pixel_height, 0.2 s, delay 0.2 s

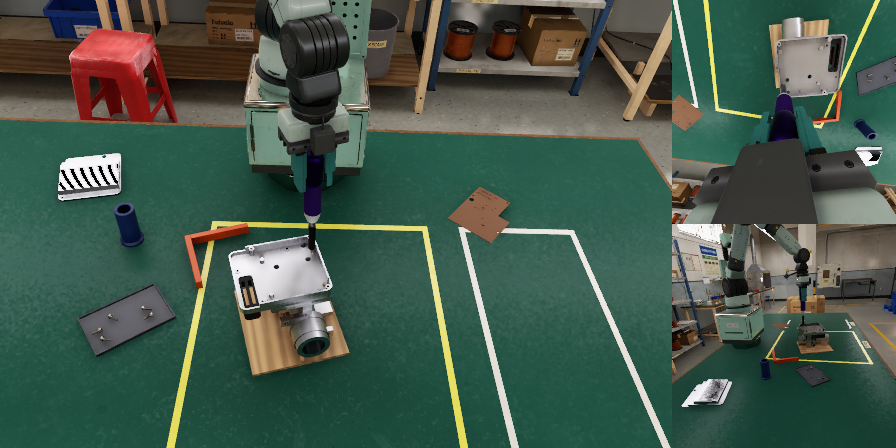R -8 576 695, 1 100 -2, -92 1 -39, 34. Camera 869, 3 70 72, 100 -5 0

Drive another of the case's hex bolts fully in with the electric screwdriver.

R313178290500500500492
